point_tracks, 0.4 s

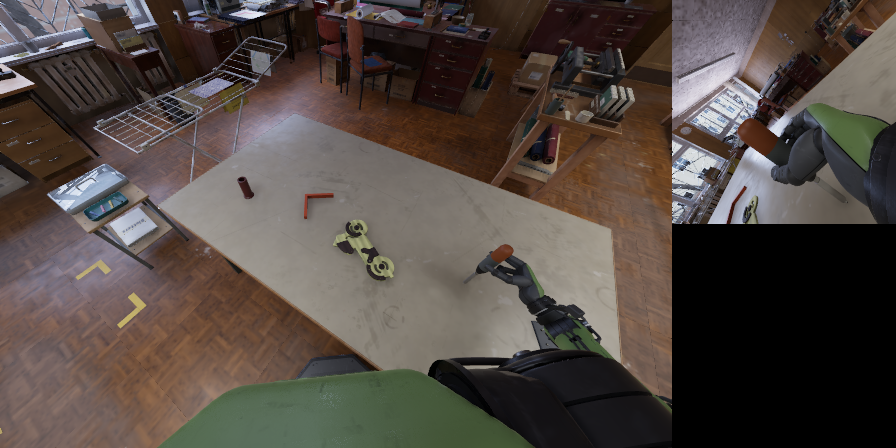R 468 114 673, -83 -41 38, 56 -62 55, 34, tips 15 22 124, 23 72 125, 6 72 125, -10 43 56. Base. Head -5 54. Camera 1531, 0 -59 -81
0: (537.7, 281.3, 0.627)
1: (489.2, 267.5, 0.658)
2: (492.4, 254.7, 0.688)
3: (0.015, 0.022, 0.124)
4: (0.023, 0.072, 0.125)
5: (0.006, 0.072, 0.125)
6: (-0.010, 0.043, 0.056)
base: (0.000, 0.000, 0.000)
head: (-0.086, 0.941)

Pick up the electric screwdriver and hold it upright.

0: (538.1, 278.7, 0.622)
1: (487.5, 267.2, 0.661)
2: (490.5, 254.6, 0.691)
4: (0.023, 0.071, 0.125)
5: (0.006, 0.071, 0.124)
6: (-0.010, 0.042, 0.056)
